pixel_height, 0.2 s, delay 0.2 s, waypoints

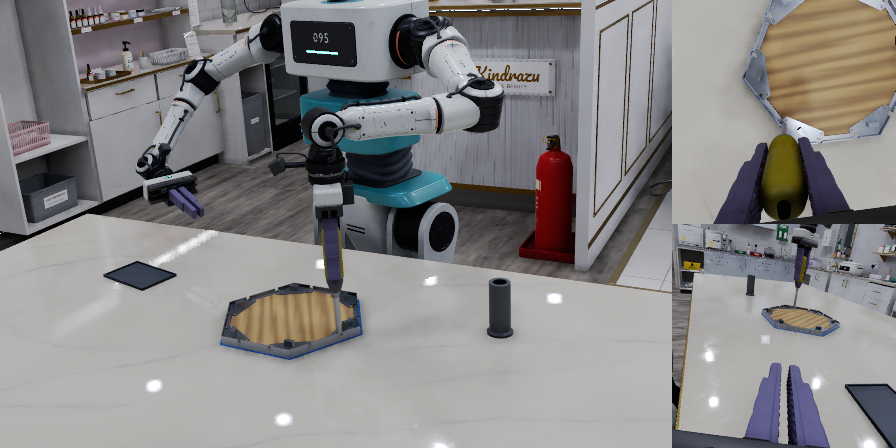R -385 628 1921, 57 23 -79, -81 0 -58, 8. L -46 577 1384, 0 100 0, -4 0 100, 34. Base. Camera 721, -2 34 94, 100 7 0

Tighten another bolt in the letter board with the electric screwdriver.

R195211093501500500501 L333268142500501500490 B499500500
